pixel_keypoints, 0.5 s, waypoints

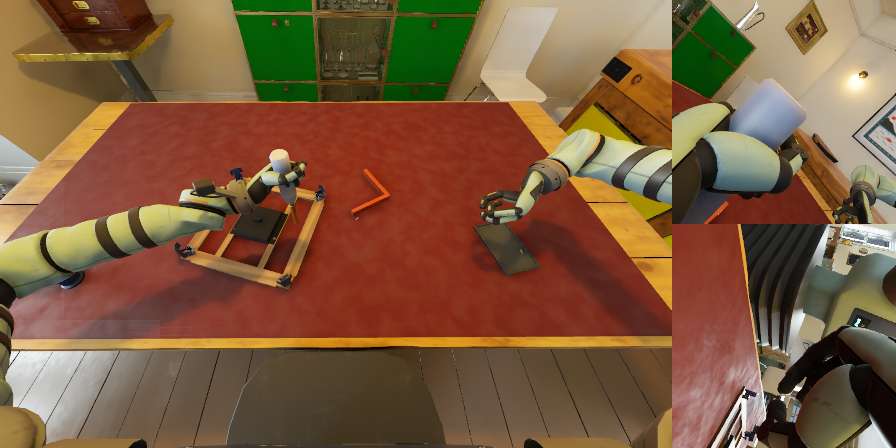R 313 -31 491, -78 13 61, -32 76 -57, 2, tips 15 29 91, 15 50 92, 5 37 62. L -48 -83 409, 97 16 -18, -23 84 -49, 0, tips 30 -55 85, 16 -29 61, 5 -28 60. Base. Head 0 46. Camera 540, 0 -55 -84

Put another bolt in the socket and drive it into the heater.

R736478498669500560667507565t500500500i500499500m500500500 L414419498471437499474425499t498496498i502492484m500491487 B500500500 E499500
